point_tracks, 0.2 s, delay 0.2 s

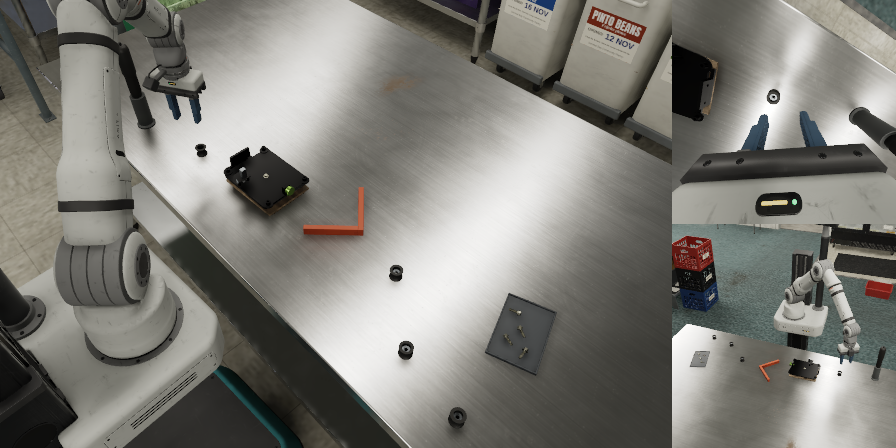R -359 -262 1312, 1 66 75, -96 -21 19, 44. Base. Camera 923, -1 -66 -75
0: (174.6, 71.3, 1.221)
1: (198.2, 116.8, 1.305)
2: (174.0, 112.3, 1.318)
base: (0.000, 0.000, 0.000)

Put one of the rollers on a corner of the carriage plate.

0: (187.4, 96.0, 1.254)
1: (209.3, 139.3, 1.337)
2: (186.2, 133.8, 1.351)
